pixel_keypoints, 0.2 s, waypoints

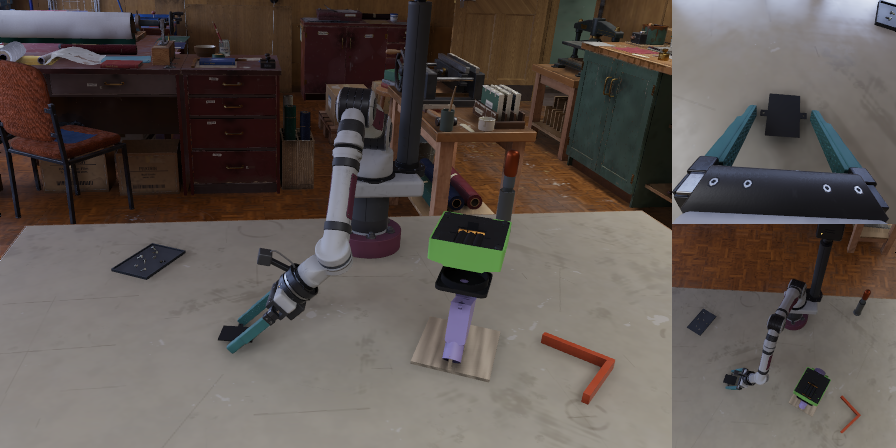R -179 201 1162, -73 61 32, 7 -40 92, 80. Camera 674, 3 -91 -40

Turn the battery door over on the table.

R448605499398680501408639497
